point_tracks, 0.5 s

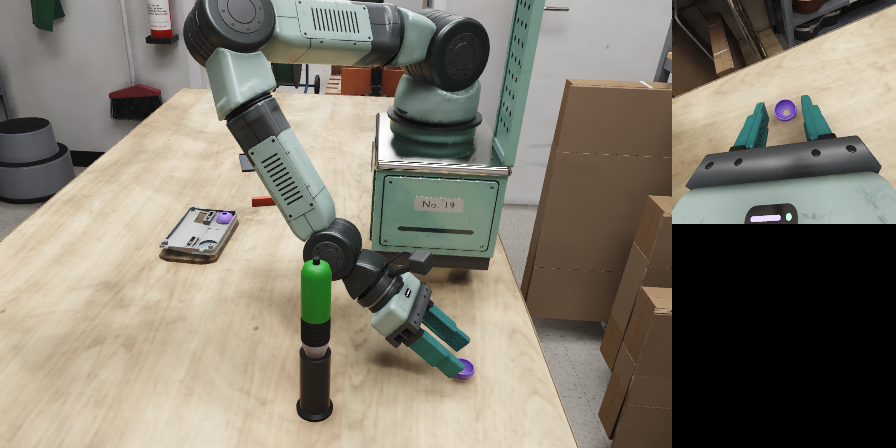R 165 180 786, 76 65 4, -33 44 -83, 47. Camera 563, 3 -88 -47
0: (388.7, 296.2, 0.781)
1: (457.1, 337.3, 0.814)
2: (449.5, 367.8, 0.758)

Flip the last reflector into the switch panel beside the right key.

0: (393.8, 306.6, 0.787)
1: (461.4, 347.0, 0.821)
2: (454.2, 377.9, 0.765)
